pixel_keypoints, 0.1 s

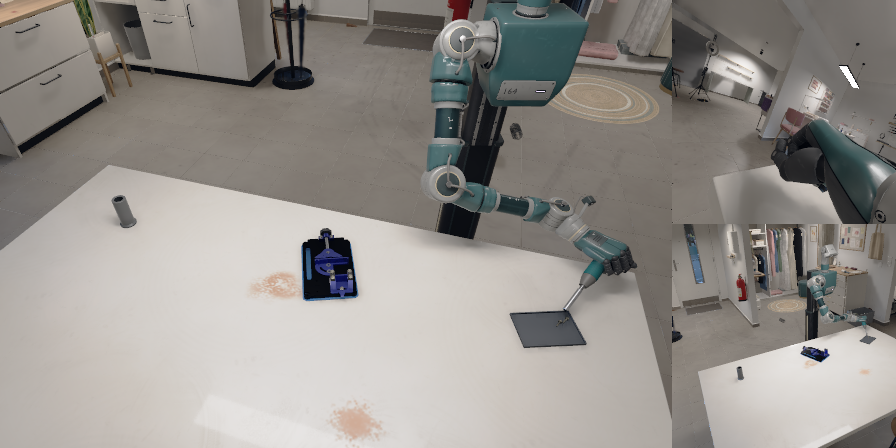R 736 127 1110, 55 81 21, 31 4 -95, 0, tips 35 65 103, 20 40 66, 5 37 68, -9 30 68, -21 28 68. Base. Camera 886, 0 -75 -66

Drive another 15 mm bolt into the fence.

R766517497782574496789576496t499501498i500508490m499506487r498512477l500510477 B500500500
